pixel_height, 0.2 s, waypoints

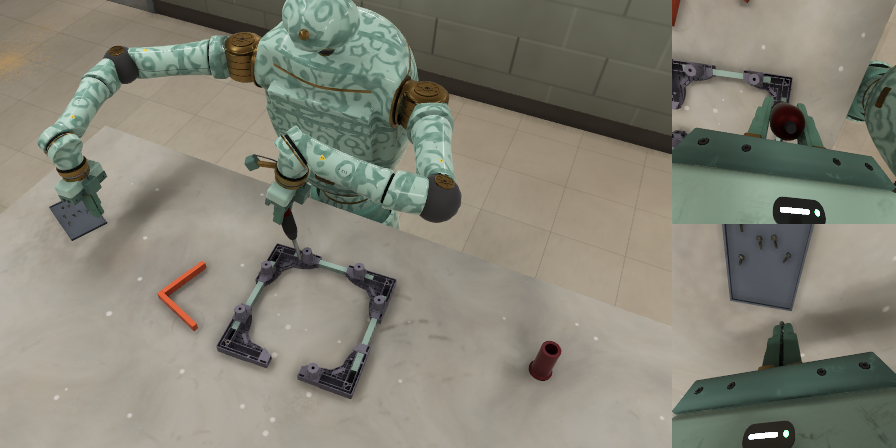R -599 1072 1005, 11 99 -6, 45 1 90, 2. L -121 962 897, -20 97 10, 44 0 90, 32. Base. Camera 1134, 0 74 67, 100 0 0

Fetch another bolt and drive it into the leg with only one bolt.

R108212065490462494498 L275211166493500486490 B500500500
